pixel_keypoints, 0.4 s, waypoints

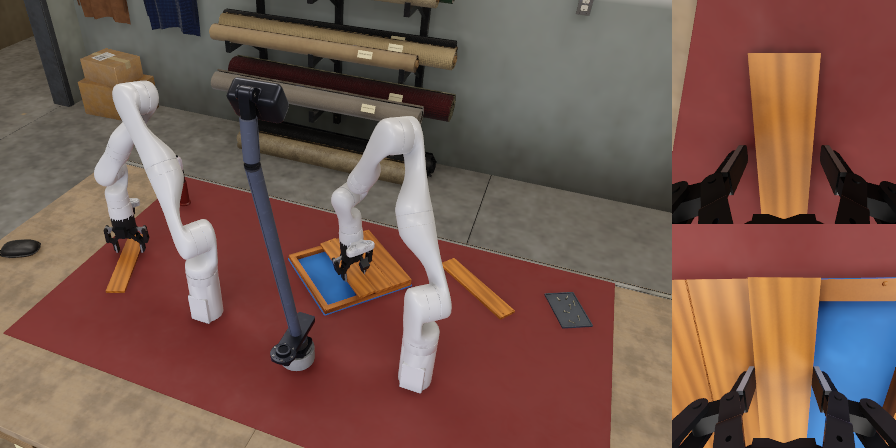R 58 156 1906, 7 77 63, -90 33 -30, 59. L -708 82 2020, -2 80 60, 100 0 3, 77. Camera 2074, 1 -80 -60

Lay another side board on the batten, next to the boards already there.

R515529500529563502504578500 L288492500306534500283534500
